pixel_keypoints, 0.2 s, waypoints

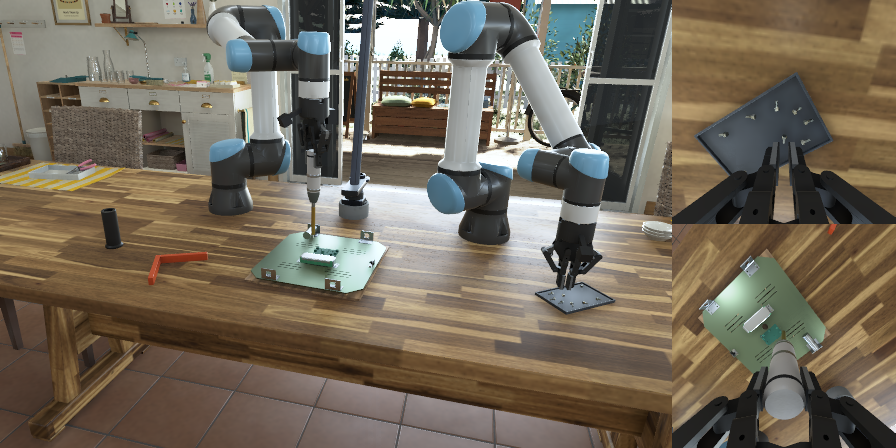R -57 -171 1266, -2 93 36, -53 -32 79, 35. L 532 126 1147, -1 93 36, -99 -7 14, 10. Camera 1338, 1 -93 -37

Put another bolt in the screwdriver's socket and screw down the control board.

R477327499481400503473395496 L737504503720574504734577504
